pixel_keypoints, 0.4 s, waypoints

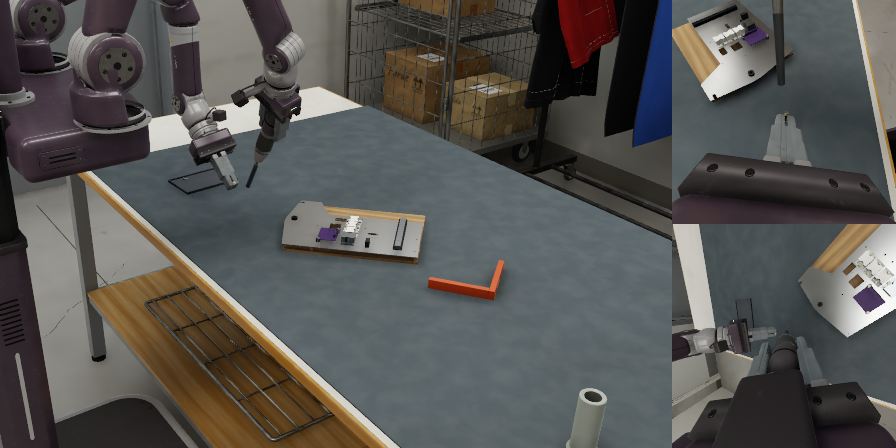R -133 -203 1712, -16 53 83, 66 68 -31, 36. L -242 -95 1874, 47 87 -15, -82 36 -45, 2. Base. Camera 845, 2 -89 -45

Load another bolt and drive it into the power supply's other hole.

R442297500429344499443364501 L378386494399452492404450492 B500500500
